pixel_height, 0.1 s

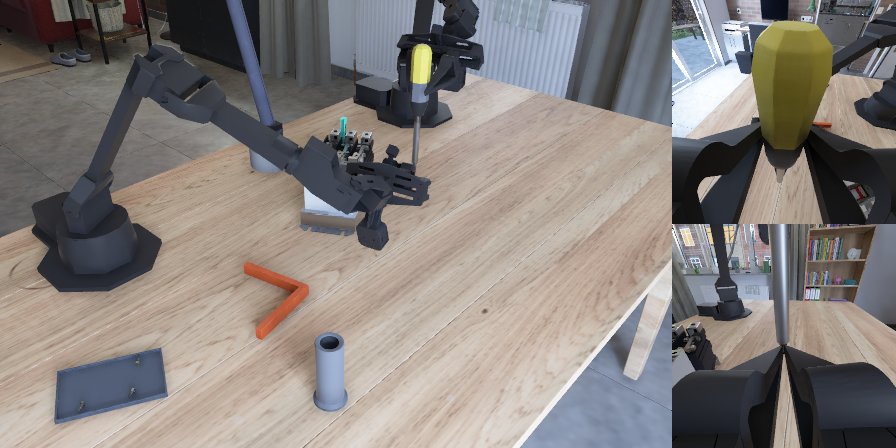R 131 513 975, 56 21 80, 82 -5 -56, 2. L 137 365 989, -45 46 -77, -85 2 52, 30. Camera 664, 0 54 84, 100 1 0

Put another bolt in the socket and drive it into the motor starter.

R411170151500500500498 L418088299499500500489
